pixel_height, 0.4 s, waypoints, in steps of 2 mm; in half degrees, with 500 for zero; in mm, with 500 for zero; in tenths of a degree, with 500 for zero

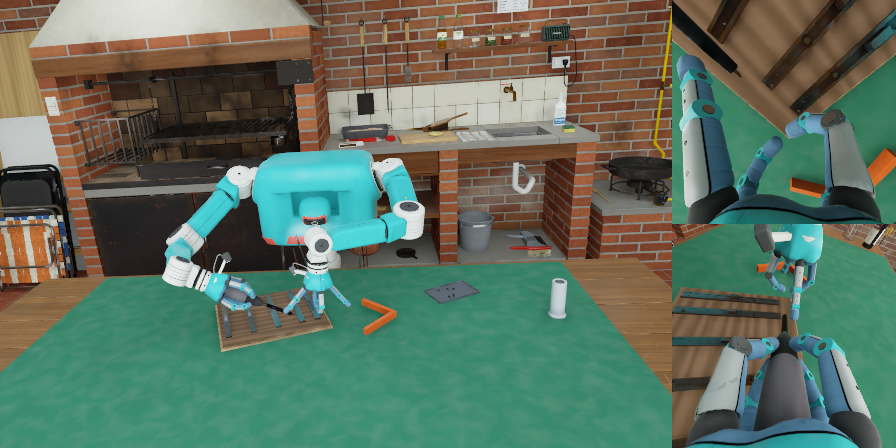R -298 671 1314, 87 49 5, -21 45 -87, 22, tips 0 -17 123, 17 0 123, 0 19 122, -19 0 123. L -107 730 1326, -9 100 -2, -25 0 97, 10, tips 0 12 111, 93 0 111, 0 -12 111, -93 0 112. Base. Camera 1543, -2 33 94, 100 7 0

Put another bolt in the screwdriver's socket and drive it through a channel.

R256277461499499562485t502522487i469496478m507472483r526497484 L344297415499516497501t500501500i502500498m500499500r498500498 B500500500
